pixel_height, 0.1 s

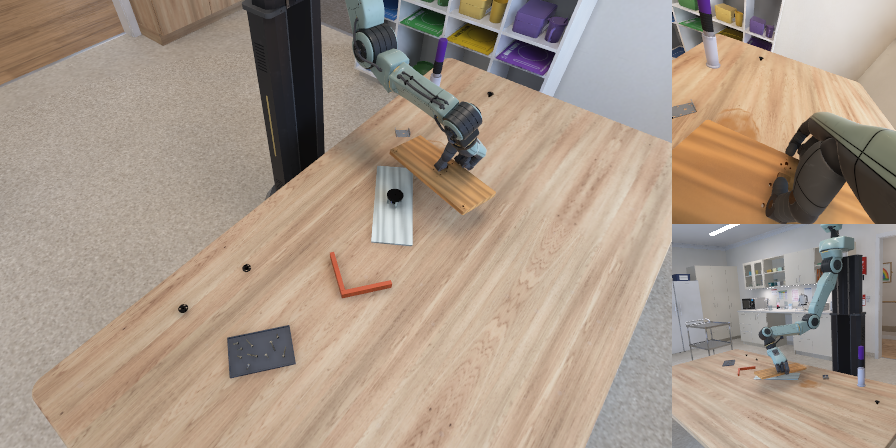R 332 855 907, -25 96 10, 85 17 50, 23, tips 22 27 129, 22 85 131, 8 54 76, -13 52 68. Base. Camera 945, 0 78 63, 100 0 0

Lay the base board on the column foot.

R447170091500518500485t501511496i502487494m500500500r500499500
